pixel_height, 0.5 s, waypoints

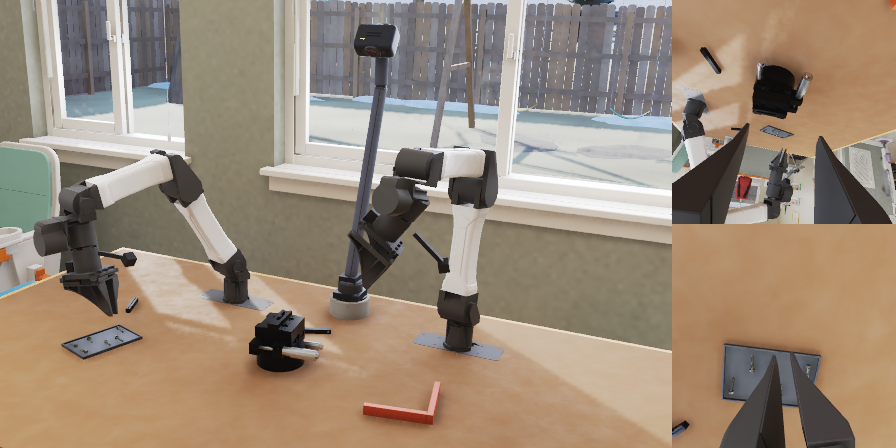R -470 623 1438, 15 98 -12, -39 -6 -92, 13. L 83 503 1343, -58 79 18, -30 0 -95, 64. Camera 728, 1 28 96, 100 -2 0

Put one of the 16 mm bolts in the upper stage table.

R085315062498546487500 L372277225500500500500
